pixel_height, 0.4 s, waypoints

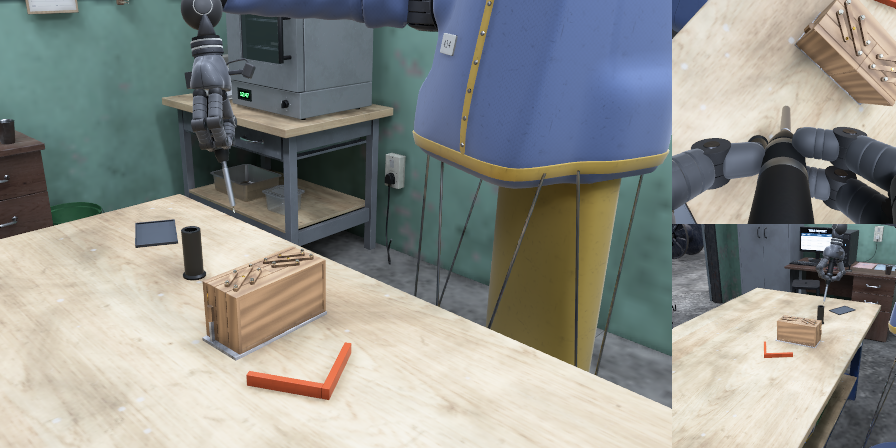R -220 321 1210, 12 97 -23, -14 -21 -97, 15, tips 0 -24 159, 15 15 158, -15 14 160. Base. Camera 593, 0 37 93, 100 0 0

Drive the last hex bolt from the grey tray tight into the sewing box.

R258160278522502510485t500513493i500493496m500490494 B500500500
